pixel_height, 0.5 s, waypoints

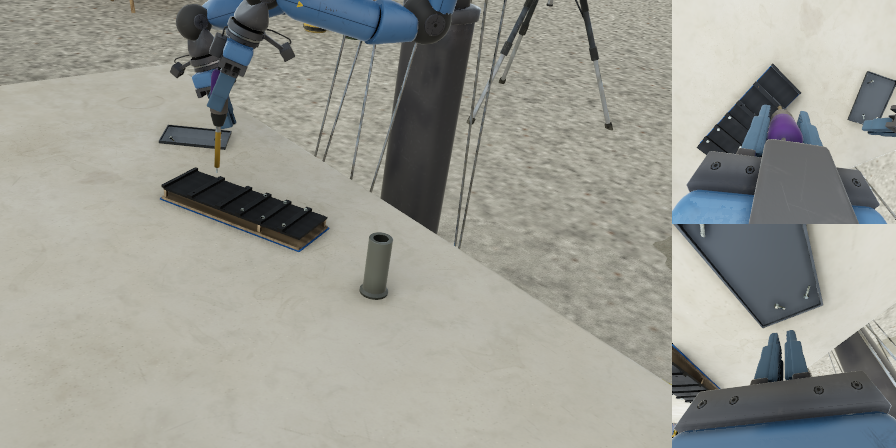R -178 681 1671, 35 93 -10, 27 0 96, 10. L -173 539 1429, -34 94 -4, -8 1 100, 37. Base. Camera 735, 5 48 88, 100 -9 0

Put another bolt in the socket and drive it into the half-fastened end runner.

R222124041500434500501 L216097197500500500490 B500500500
